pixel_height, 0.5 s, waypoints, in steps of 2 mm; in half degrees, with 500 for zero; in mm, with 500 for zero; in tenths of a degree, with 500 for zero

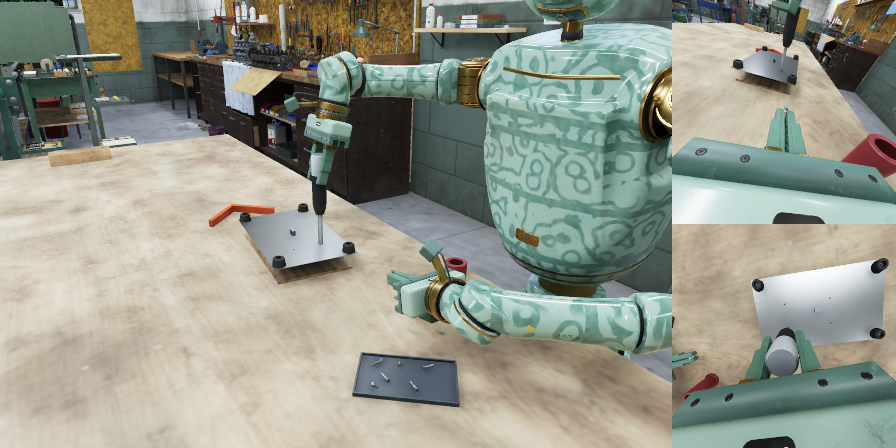R -44 295 1004, -24 96 -13, -48 0 88, 31. L 97 420 783, -47 20 86, 88 0 48, 2. Base. Camera 1251, -1 37 93, 100 2 0

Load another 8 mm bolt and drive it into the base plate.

R319166489500500498469 L395278415499500501502 B500500500
